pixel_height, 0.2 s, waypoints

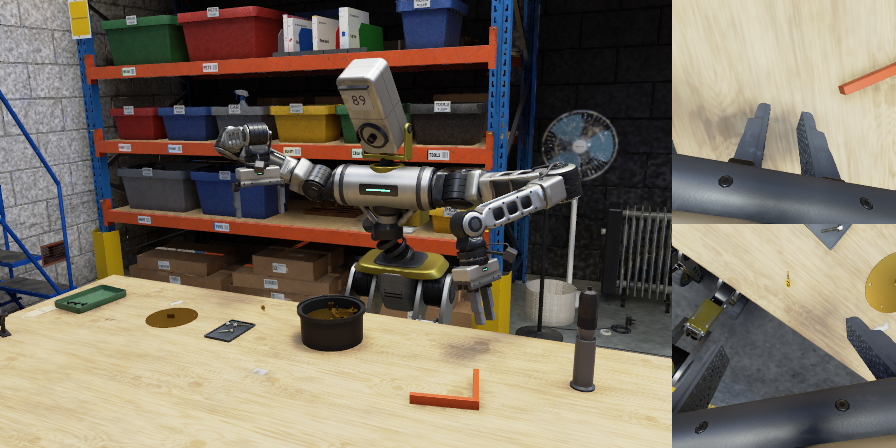R -215 319 1545, 1 100 0, -91 1 -41, 110. L 316 499 1198, 17 97 -19, -75 0 -66, 27. Base. Camera 602, -1 23 97, 100 3 0

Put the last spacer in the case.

R259210282 L509321096496501497500
